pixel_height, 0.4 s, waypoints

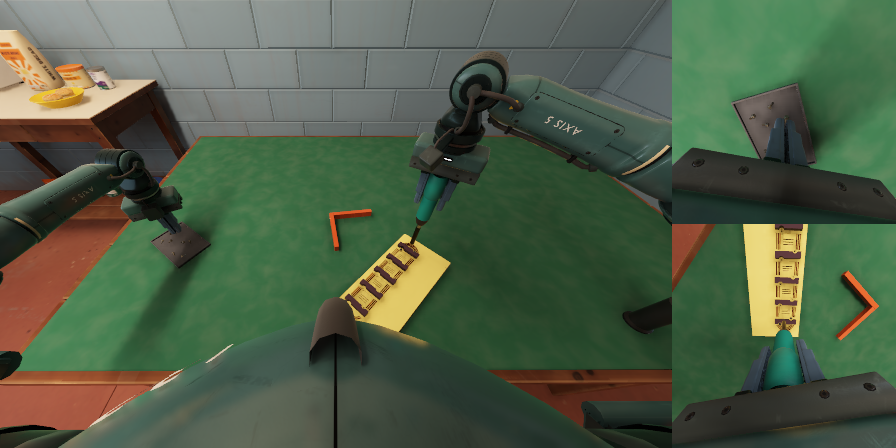R 190 304 340, 0 100 0, -87 0 50, 35. L -456 478 415, 2 100 0, 91 -1 42, 3. Base. Head 0 48. Camera 513, 0 74 67, 100 0 0

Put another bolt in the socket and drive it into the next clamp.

R397200228500500500466 L191230051505538473503 B500500500 E499500
